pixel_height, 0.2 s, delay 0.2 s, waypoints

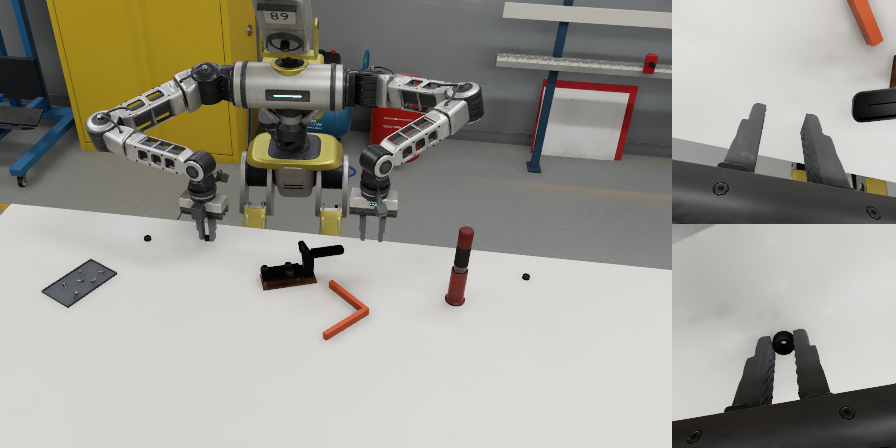R -311 1018 1342, -1 100 0, 97 0 -24, 18. L 108 943 1253, 0 100 0, -99 0 11, 32. Base. Camera 1055, 1 59 81, 100 -2 0

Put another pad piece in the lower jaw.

R232240054500548500491 L371234112500500500500 B500500500
